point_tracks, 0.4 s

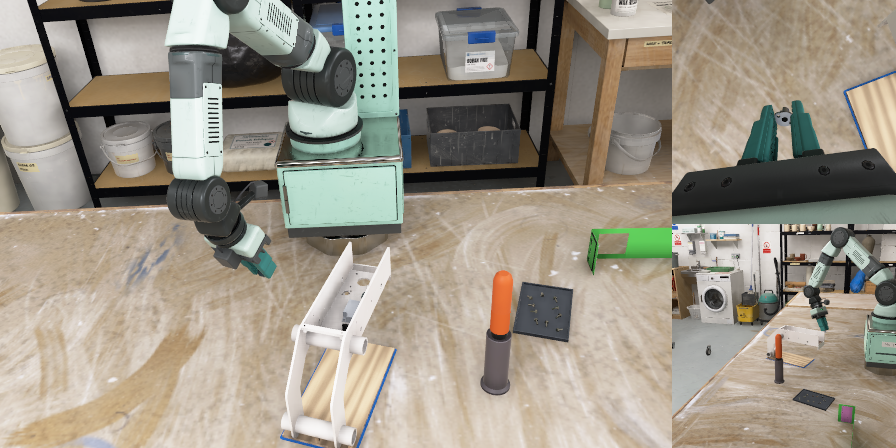R -133 77 1161, 34 52 78, 84 19 -50, 20. Camera 1579, -8 -84 -54
0: (229.8, 231.7, 1.068)
1: (252.5, 263.4, 1.171)
2: (269.9, 268.3, 1.151)

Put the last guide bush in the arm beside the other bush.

0: (269.1, 199.5, 1.044)
1: (292.2, 251.5, 1.120)
2: (297.9, 256.2, 1.105)
